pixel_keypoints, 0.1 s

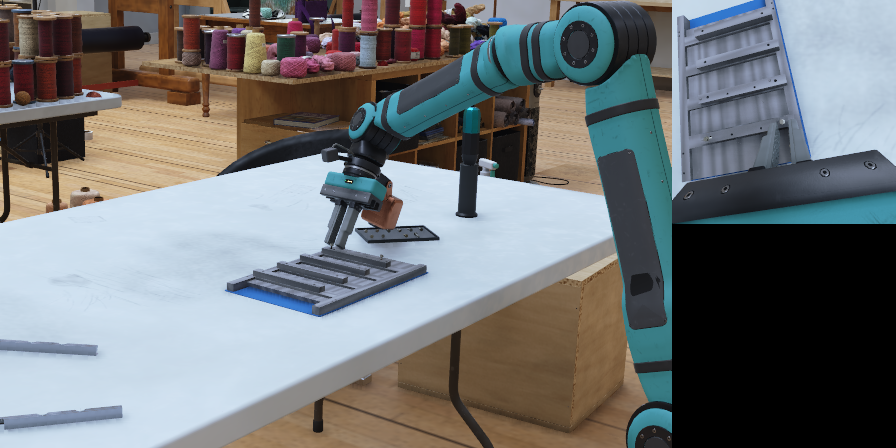R 0 29 2028, -34 92 -19, -79 -17 58, 14. Base. Camera 572, 2 -97 -25

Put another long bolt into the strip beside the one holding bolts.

R521421498505512499493508497
